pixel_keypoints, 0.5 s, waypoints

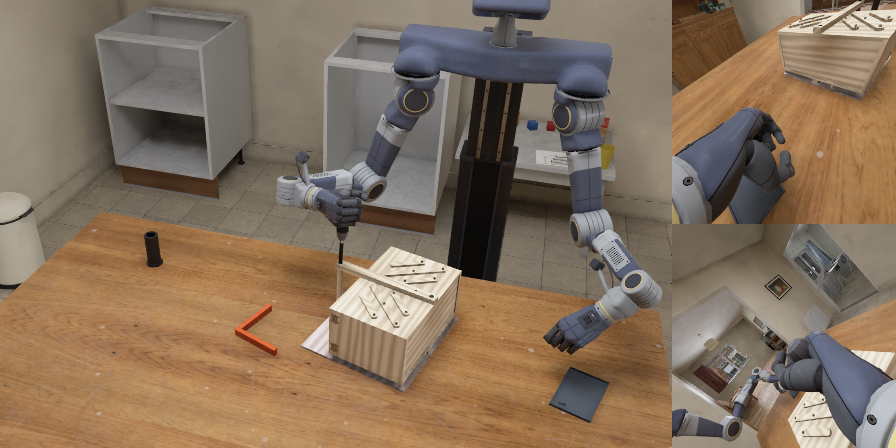R 85 -51 1730, 100 0 -1, -1 42 -91, 0, tips 35 64 103, 20 39 67, 6 37 67, -10 33 62, -22 31 60. L 528 278 1718, -22 56 80, 88 -24 42, 4, tips 17 -33 107, 18 -61 108, 7 -43 74, -10 -40 66, -22 -39 59. Base. Camera 1230, 2 -85 -53

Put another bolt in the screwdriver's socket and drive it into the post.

R485469501534466500534471500t499500500i501506493m500507493r499510490l499510487 L742637500722668501713674499t500500500i500500500m500500500r500500500l500500499 B500500500
